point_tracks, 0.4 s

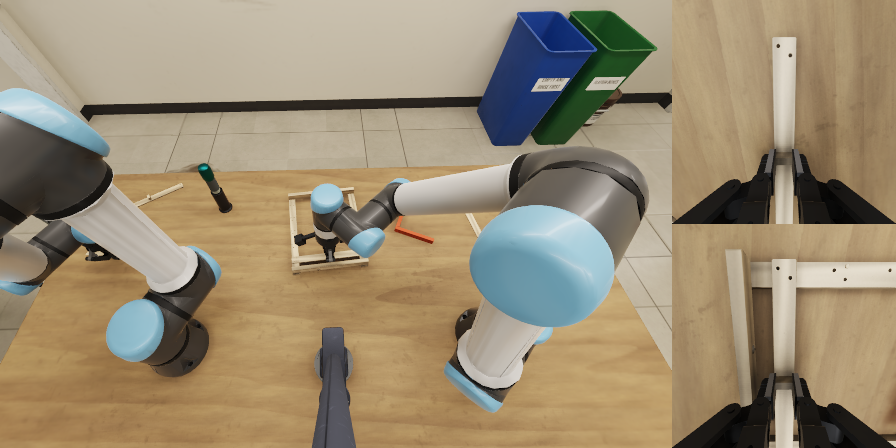R -22 89 902, 0 53 85, -13 -84 53, 17. L -698 87 912, 1 54 84, -12 84 -53, 17. Camera 850, 0 -53 -85
0: (327.2, 232.0, 0.800)
1: (328.8, 256.5, 0.892)
2: (327.5, 246.0, 0.912)
10: (87.9, 231.2, 0.810)
11: (112.6, 255.7, 0.902)
12: (118.7, 245.4, 0.921)

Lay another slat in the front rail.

0: (327.2, 232.1, 0.800)
1: (329.1, 258.7, 0.888)
2: (327.2, 244.0, 0.916)
10: (87.9, 231.2, 0.810)
11: (114.0, 253.3, 0.906)
12: (117.3, 247.7, 0.917)
